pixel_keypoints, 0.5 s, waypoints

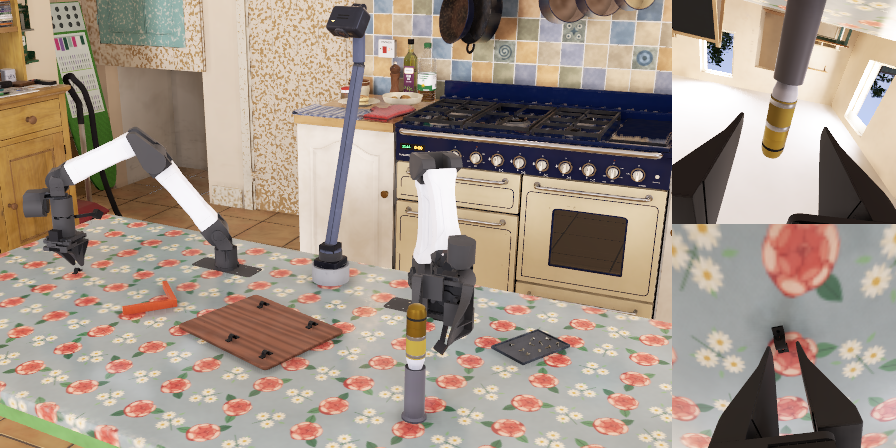R -710 103 2250, 1 96 27, 95 8 -29, 24. L 181 217 1573, -45 32 -83, 89 14 -42, 75. Camera 1600, -1 -95 -32

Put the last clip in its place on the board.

R238497500235557501249560501 L613628500614674501571659499
